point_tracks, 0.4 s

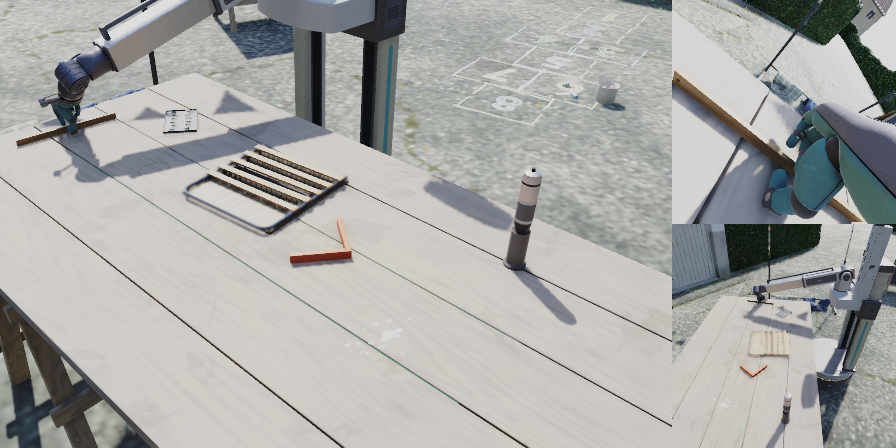R -771 -271 1895, 0 79 61, -65 -47 60, 15, tips 17 24 103, 17 71 105, 6 37 87, -9 32 78, -18 32 70. Base. Camera 853, 1 -83 -56
0: (56.6, 90.7, 1.822)
1: (69.7, 131.1, 1.885)
2: (64.8, 126.5, 1.905)
3: (0.017, 0.024, 0.103)
4: (0.017, 0.071, 0.105)
5: (0.006, 0.037, 0.087)
6: (-0.009, 0.032, 0.078)
7: (-0.018, 0.032, 0.070)
base: (0.000, 0.000, 0.000)

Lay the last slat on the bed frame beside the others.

0: (53.7, 88.8, 1.833)
1: (66.8, 129.0, 1.896)
2: (61.9, 124.5, 1.916)
3: (0.017, 0.024, 0.104)
6: (-0.009, 0.031, 0.077)
7: (-0.018, 0.033, 0.071)
